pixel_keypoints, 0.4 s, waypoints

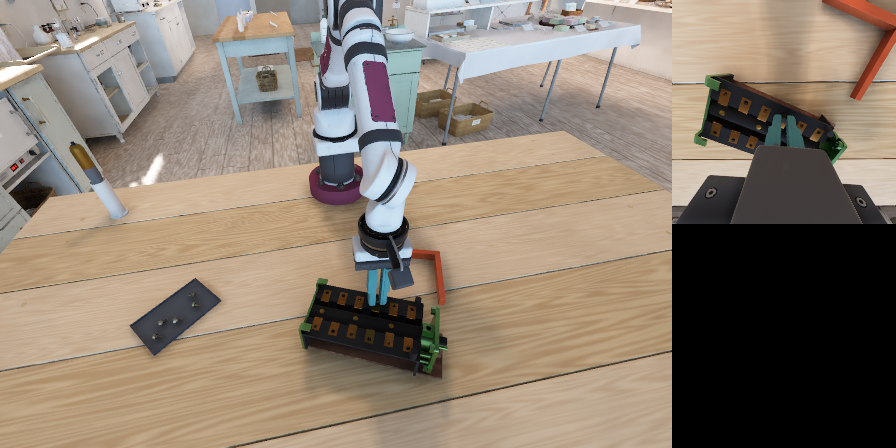R 72 128 531, 4 75 66, 100 -8 3, 7. Camera 539, -4 -75 -66

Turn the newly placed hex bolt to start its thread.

R544536498533608498547606498
